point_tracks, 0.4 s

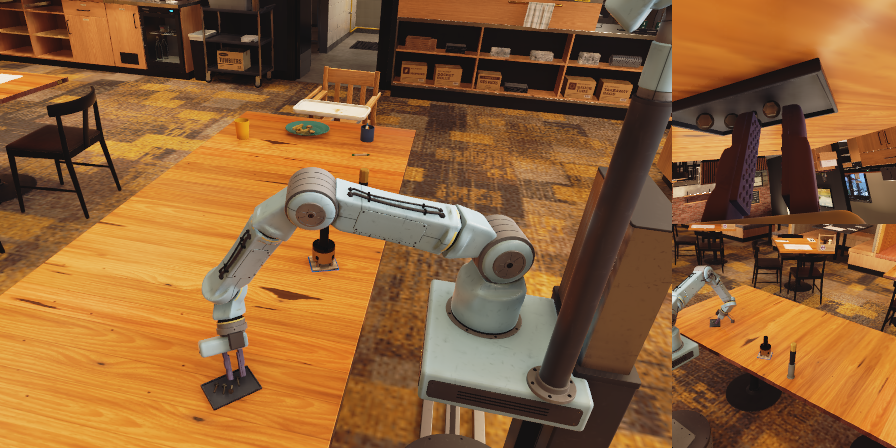R -218 333 1130, 18 98 0, 92 -16 37, 17. Base. Camera 881, 4 -87 -49
0: (229.3, 318.1, 1.130)
1: (230.5, 372.5, 1.123)
2: (246.5, 368.1, 1.136)
base: (0.000, 0.000, 0.000)

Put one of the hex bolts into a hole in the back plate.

0: (228.8, 320.8, 1.135)
1: (230.3, 375.5, 1.122)
2: (246.3, 371.1, 1.136)
